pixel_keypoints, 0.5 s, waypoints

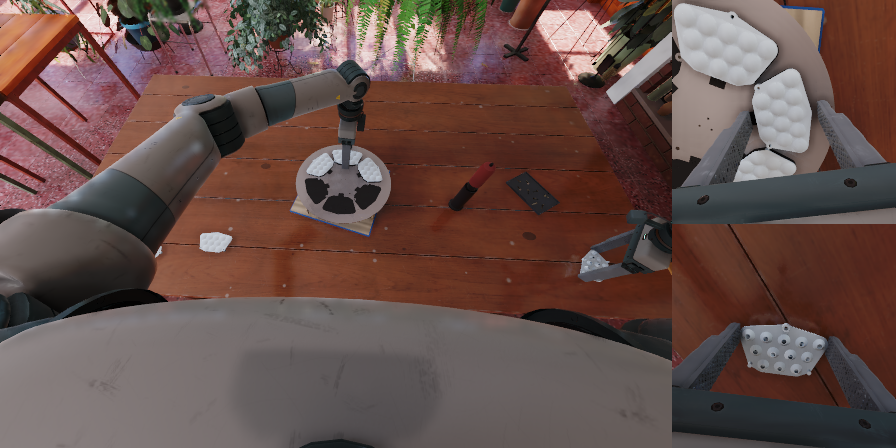R 733 110 686, -1 43 90, 67 -67 33, 102. L 38 -233 812, 0 42 91, 14 -90 42, 78. Base. Camera 704, 0 -43 -90

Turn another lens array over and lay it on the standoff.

R789514442719544446743533447 L512346465513374470509407469 B500500500
